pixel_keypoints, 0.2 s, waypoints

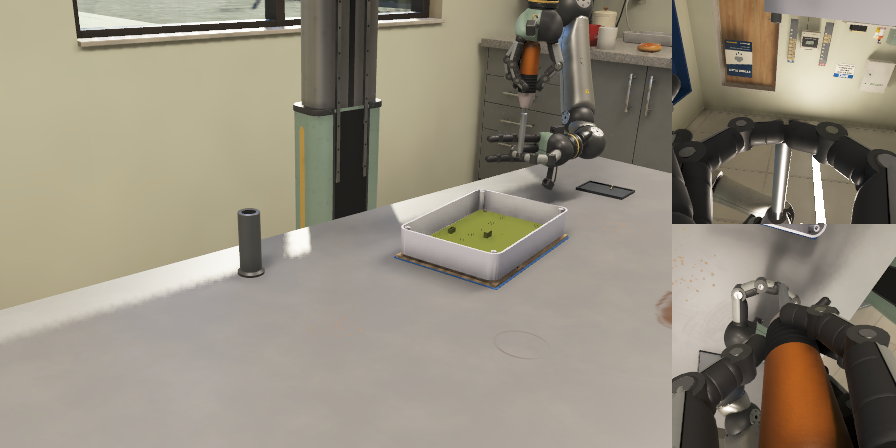R 401 -292 1427, -5 92 38, -93 -19 32, 29, tips 0 -19 144, 23 7 146, 0 28 145, -23 6 146. L 393 -145 1486, -83 19 -52, 55 30 -78, 0, tips 0 9 129, 23 -78 145, 0 -6 131, -23 -78 145. Base. Camera 514, 1 -94 -35

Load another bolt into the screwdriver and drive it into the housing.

R701196500701288501684284498t500524489i500489495m500479492r500493497 L713386505684400501676397500t500487489i500500500m500516490r500500500 B500500500
